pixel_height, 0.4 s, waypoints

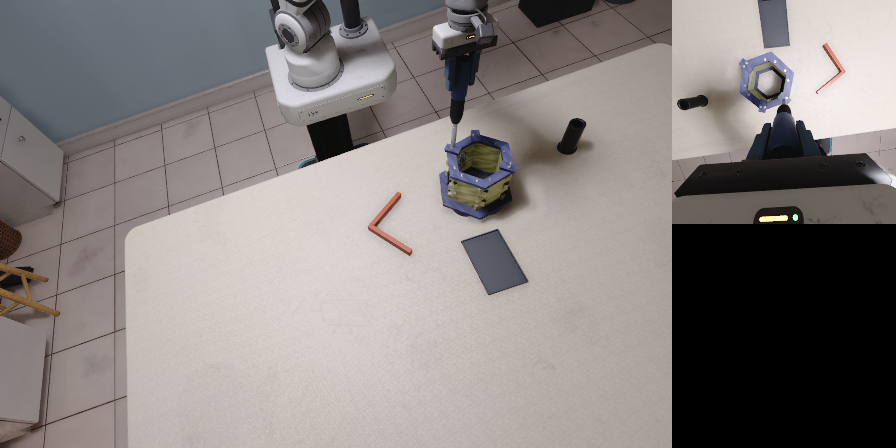R 153 615 689, -3 99 -12, -97 -6 -25, 34. Base. Camera 937, -15 85 51, 98 17 0

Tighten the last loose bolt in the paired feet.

R461073318486500505486 B500500500
